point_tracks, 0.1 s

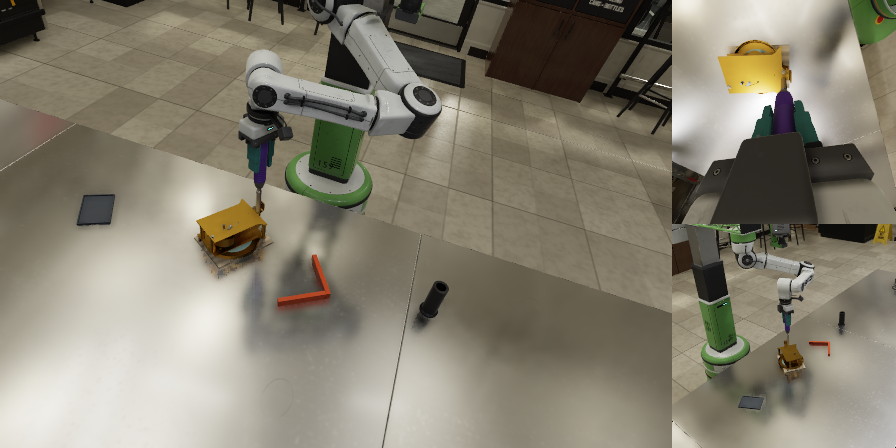R -181 -146 1002, -16 72 68, 62 -46 63, 30. Base. Camera 846, 17 -72 -68
0: (261.4, 117.6, 0.921)
1: (251.5, 166.0, 0.986)
2: (266.8, 158.4, 1.018)
base: (0.000, 0.000, 0.000)

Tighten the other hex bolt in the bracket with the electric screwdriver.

0: (261.6, 119.2, 0.923)
1: (256.3, 165.1, 0.997)
2: (262.5, 162.0, 1.010)
